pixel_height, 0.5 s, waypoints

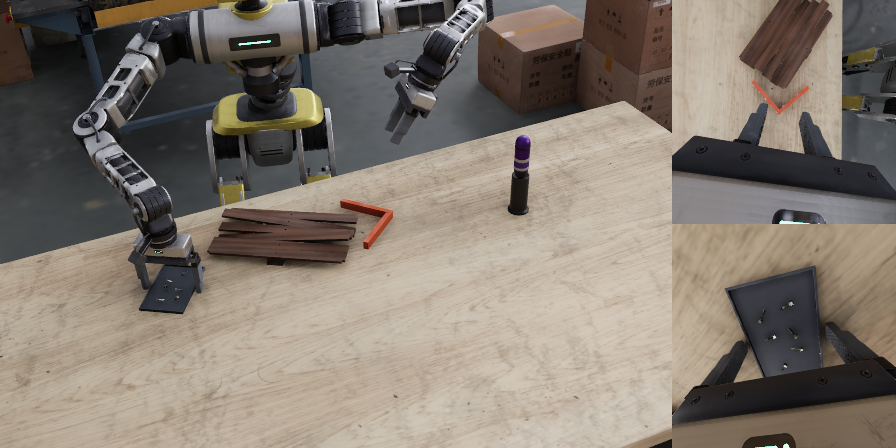R -424 1126 1359, 0 100 -1, -98 0 18, 110. L 62 908 1568, -49 87 -9, -18 0 98, 45. Base. Camera 1139, -4 59 81, 100 7 0

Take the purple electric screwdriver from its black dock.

R157237102512546486500 L450124237495534474504 B500500500
